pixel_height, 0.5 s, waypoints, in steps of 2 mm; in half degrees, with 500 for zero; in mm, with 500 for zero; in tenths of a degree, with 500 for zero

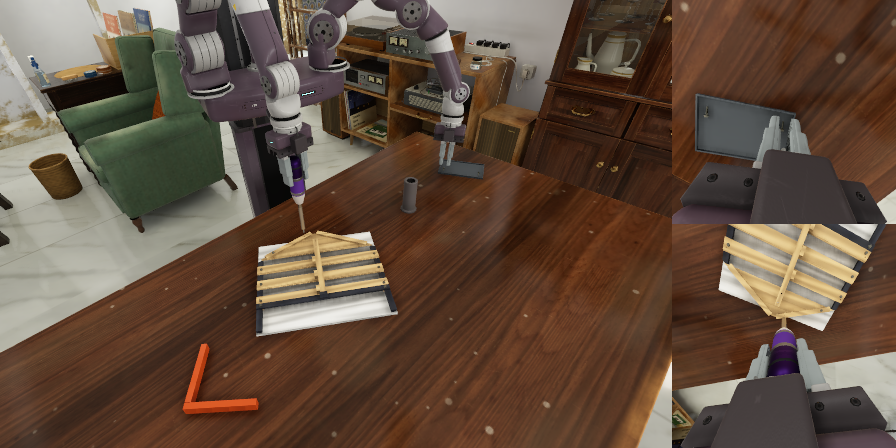R -121 446 741, 2 100 -2, -75 0 -66, 35. L 340 618 1085, -6 98 -17, -95 0 32, 14. Base. Camera 1423, -3 63 78, 100 5 0

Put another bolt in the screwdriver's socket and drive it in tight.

R295175489500500500465 L444161401500500499500 B500500500
